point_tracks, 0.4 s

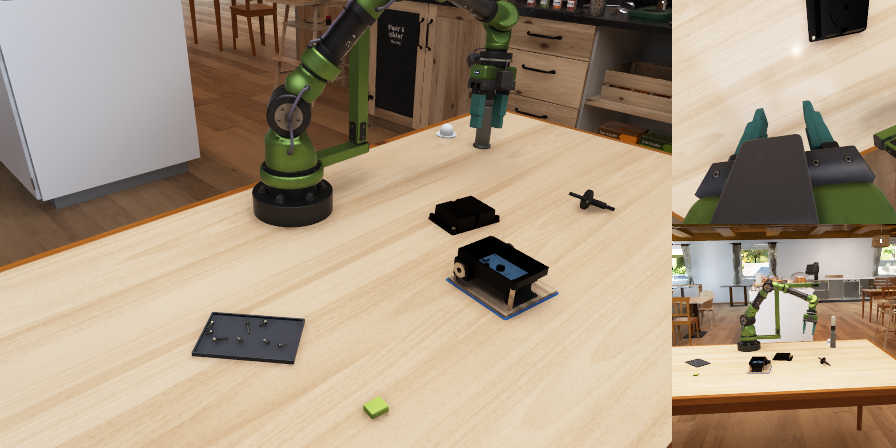R 337 -227 1269, -6 95 30, -87 9 -48, 52. Camera 553, 0 -88 -48
0: (493.2, 66.0, 1.234)
1: (497.3, 121.4, 1.287)
2: (473.4, 121.7, 1.252)

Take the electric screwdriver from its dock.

0: (493.1, 51.2, 1.243)
1: (496.0, 103.8, 1.313)
2: (479.4, 108.4, 1.266)
